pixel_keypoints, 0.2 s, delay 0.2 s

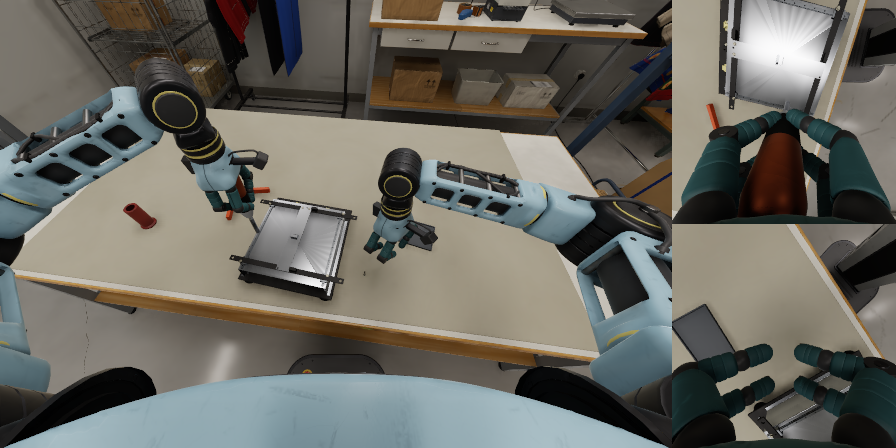R 132 61 544, 10 66 74, -72 56 -40, 18, tips 19 -17 109, 19 17 109, -19 17 109, -19 -17 109. L -200 -46 471, 3 51 86, 0 86 -51, 4, tips 21 10 128, 19 -10 129, -19 -2 129, -19 8 130. Base. Head 0 55. Camera 627, 0 -57 -82

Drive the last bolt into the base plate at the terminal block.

R551490487545522514546546494t500500500i500500500m500499500r500500500 L376400497403471502406460495t497485492i500526484m500526481r500469479 B500500500
